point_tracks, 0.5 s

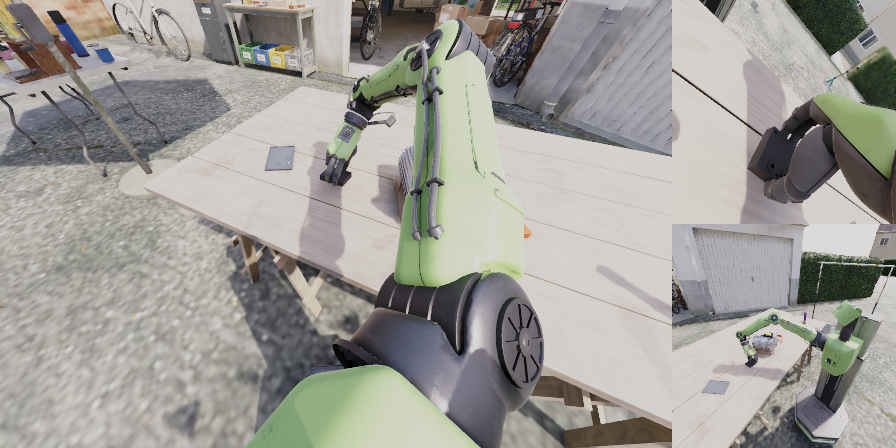R 7 -145 661, -20 60 77, -50 62 -61, 52, tips 15 13 124, 24 80 125, 6 80 125, -10 43 56. Base. Head -48 50. Camera 477, 0 -64 -77
0: (347.2, 137.4, 0.568)
1: (343.1, 168.0, 0.683)
2: (331.1, 179.9, 0.639)
3: (0.015, 0.013, 0.124)
4: (0.024, 0.080, 0.125)
5: (0.006, 0.080, 0.125)
6: (-0.010, 0.043, 0.056)
base: (0.000, 0.000, 0.000)
head: (-0.838, 0.871)

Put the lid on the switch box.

0: (348.2, 116.8, 0.529)
1: (342.4, 154.1, 0.640)
2: (332.2, 163.4, 0.604)
3: (0.016, 0.021, 0.124)
4: (0.023, 0.076, 0.125)
5: (0.006, 0.076, 0.124)
6: (-0.010, 0.043, 0.057)
head: (-0.836, 0.872)
